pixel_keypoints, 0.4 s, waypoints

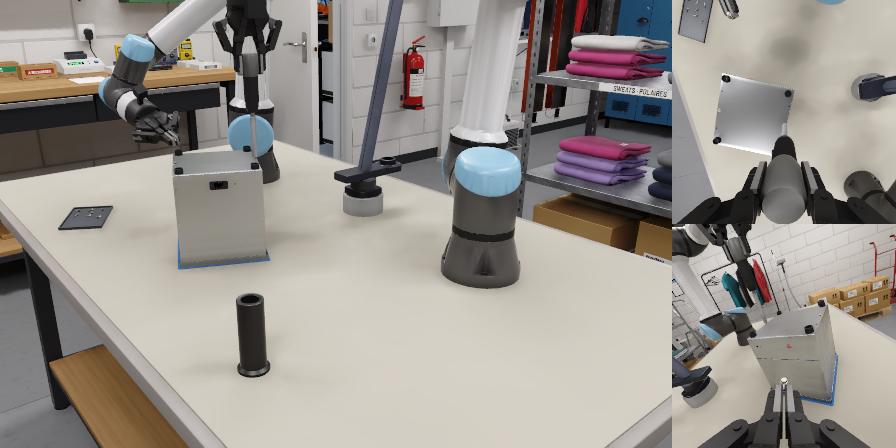R -385 -201 1462, 67 50 -55, -74 50 -45, 2. L -168 -316 1225, 0 94 34, 90 -15 41, 34. Camera 1275, 0 -94 -35

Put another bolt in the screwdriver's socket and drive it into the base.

R311339501339367499334371501 L410163501424260500402261503
